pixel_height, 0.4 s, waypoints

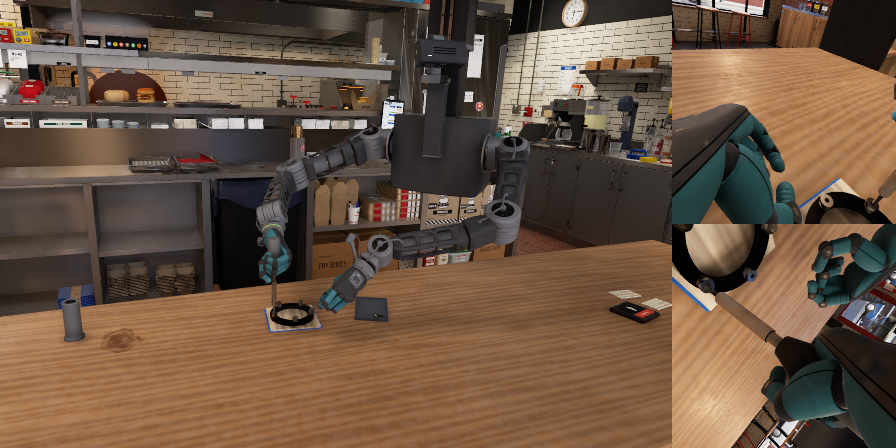R -177 462 1165, -47 27 -84, 85 38 -36, 0, tips 37 65 102, 20 36 71, 5 37 70, -9 33 65. L -25 551 1186, -70 71 9, 13 0 99, 5, tips 18 -33 106, 18 -62 108, 6 -44 74, -10 -40 66. Base. Camera 623, 1 27 96, 100 -3 0

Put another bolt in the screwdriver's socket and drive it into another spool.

R259273163501500500500t497509495i501509483m502506480r501509481 L318304073500500500499t500500499i500500500m500501500r500500499 B500500500
